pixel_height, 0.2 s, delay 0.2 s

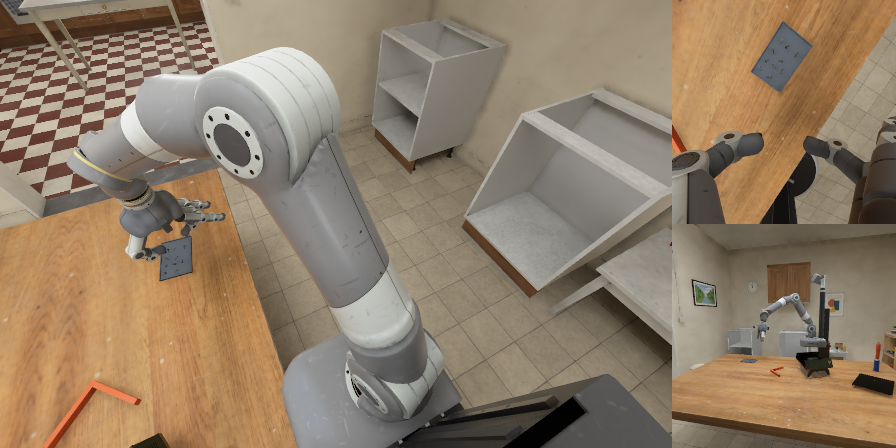R -408 581 398, -8 99 9, 62 -2 79, 46, tips 0 -36 158, 30 122 159, 0 33 160, -30 122 159. Base. Camera 782, 0 79 62, 100 0 0

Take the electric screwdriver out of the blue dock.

R167247200499497500501t500500500i500504496m500500500r500503497 B501500526
